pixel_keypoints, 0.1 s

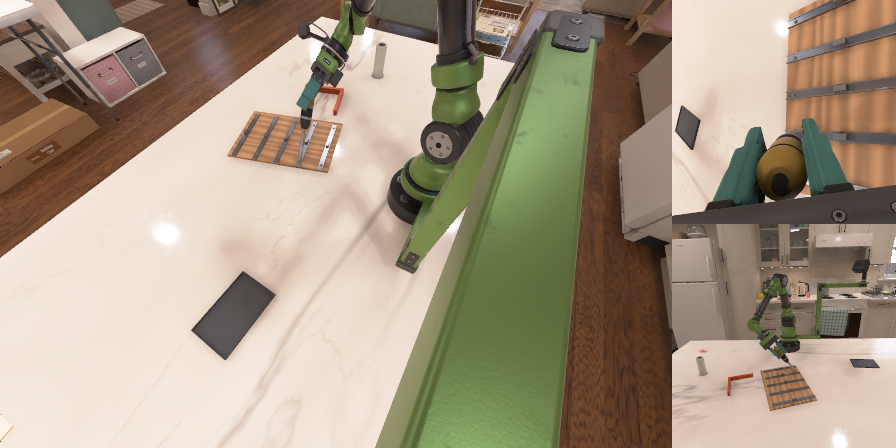R -84 -318 636, -58 73 35, -1 -45 90, 33. Camera 530, 0 -50 -87

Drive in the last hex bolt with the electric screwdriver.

R495250501468315506469315492
